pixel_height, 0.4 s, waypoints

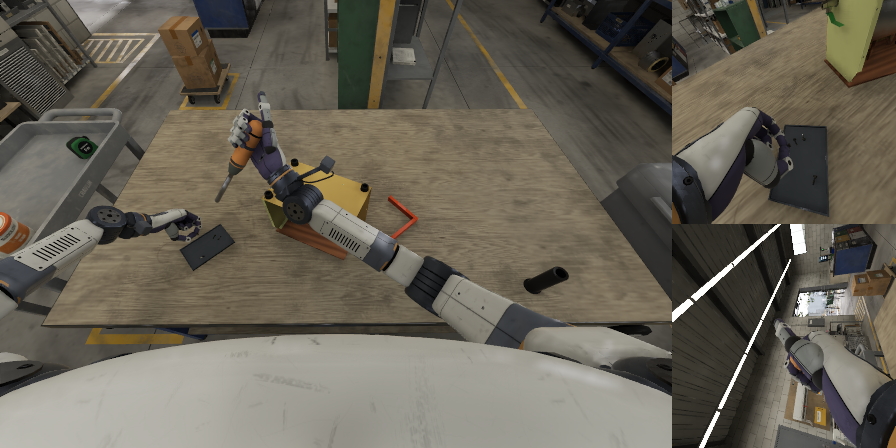R -204 274 409, -67 -74 -6, -15 5 99, 0, tips 67 94 79, 22 40 76, 5 35 71, -11 32 68, -29 43 74. L -437 662 374, 33 94 -11, -30 -1 -95, 0, tips 18 -41 106, 19 -53 107, 7 -45 63, -10 -43 56, -22 -42 51. Base. Head 0 58. Camera 718, 0 85 53, 100 0 0

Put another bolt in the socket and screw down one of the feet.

R226087474501501499500t497502501i501501496m500502493r499502494l500500498 L205225090480488467500t501496498i501505497m500500500r500500500l500500500
